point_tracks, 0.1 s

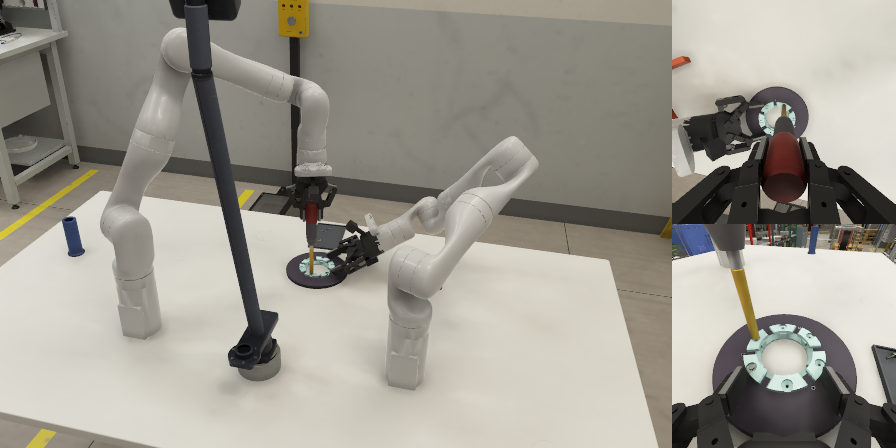R -7 111 1757, -89 44 14, -11 -49 86, 81. L -65 -31 1619, -2 87 50, -99 3 -10, 34. Camera 991, 2 -87 -49
0: (369.8, 243.6, 1.741)
1: (334.4, 271.6, 1.714)
2: (330.6, 252.4, 1.801)
10: (310.6, 170.1, 1.559)
11: (300.3, 211.6, 1.616)
12: (320.7, 211.0, 1.622)

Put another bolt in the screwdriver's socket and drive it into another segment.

0: (369.9, 245.2, 1.743)
1: (334.5, 273.1, 1.717)
2: (330.9, 254.0, 1.804)
10: (310.2, 170.0, 1.560)
11: (301.9, 211.4, 1.617)
12: (318.6, 210.9, 1.622)
